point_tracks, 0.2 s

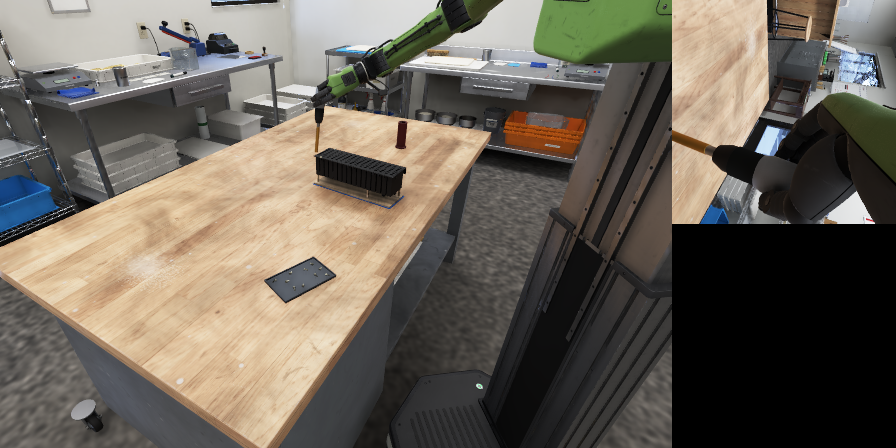R -52 -391 1176, -73 18 66, -53 45 -72, 25, tips 19 25 124, 22 68 126, 6 63 125, -10 43 55. Base. Camera 606, 0 -84 -54
0: (347.2, 83.1, 1.098)
1: (322.5, 97.7, 1.192)
2: (314.4, 100.7, 1.160)
3: (0.019, 0.025, 0.124)
4: (0.022, 0.068, 0.126)
5: (0.006, 0.063, 0.125)
6: (-0.010, 0.043, 0.055)
base: (0.000, 0.000, 0.000)

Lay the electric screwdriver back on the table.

0: (347.3, 83.0, 1.097)
1: (321.2, 98.1, 1.187)
2: (315.8, 100.1, 1.165)
3: (0.019, 0.060, 0.110)
4: (0.021, 0.046, 0.119)
5: (0.006, 0.050, 0.119)
6: (-0.010, 0.043, 0.056)
